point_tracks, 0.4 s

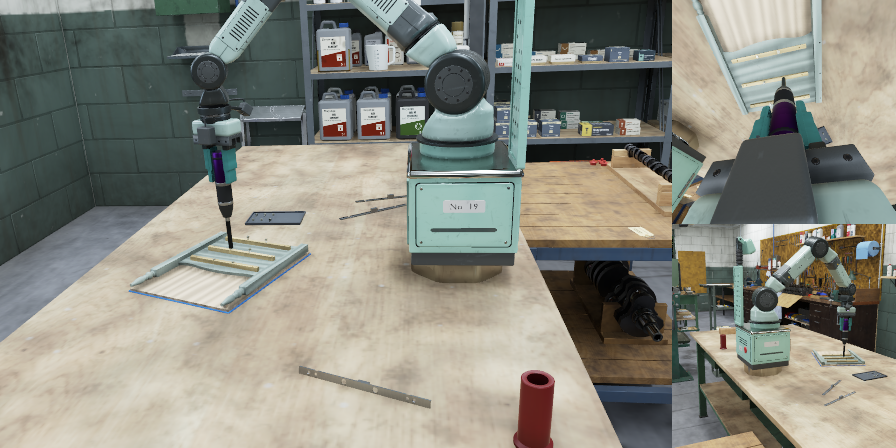R -246 -103 1318, 6 94 33, -89 -11 45, 34. Camera 1284, -5 -94 -33
0: (214.8, 120.0, 1.279)
1: (231.6, 176.2, 1.306)
2: (211.5, 174.4, 1.330)

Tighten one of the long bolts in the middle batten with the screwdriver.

0: (215.4, 122.4, 1.280)
1: (230.0, 178.3, 1.310)
2: (213.6, 176.7, 1.330)
